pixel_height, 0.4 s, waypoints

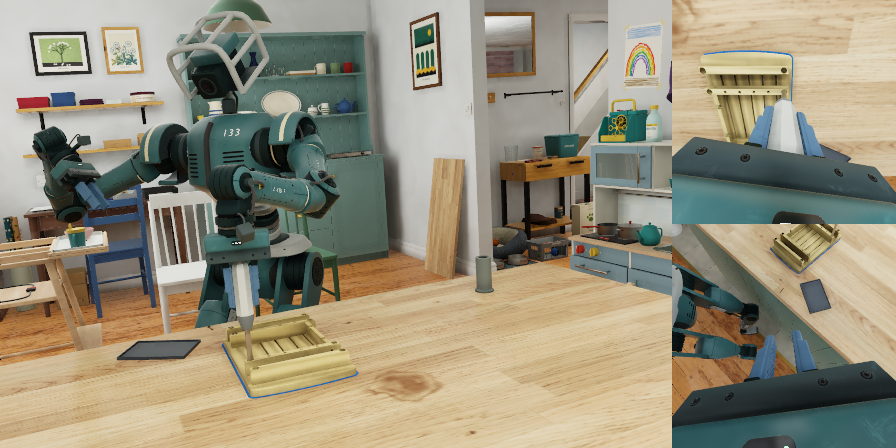R -590 143 1447, 58 77 -26, -23 -15 -96, 24. L -187 291 1029, 0 100 0, -99 0 -12, 30. Base. Camera 447, -1 16 99, 100 8 0

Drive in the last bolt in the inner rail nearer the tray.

R098203303 L243300151500500501470 B500500500
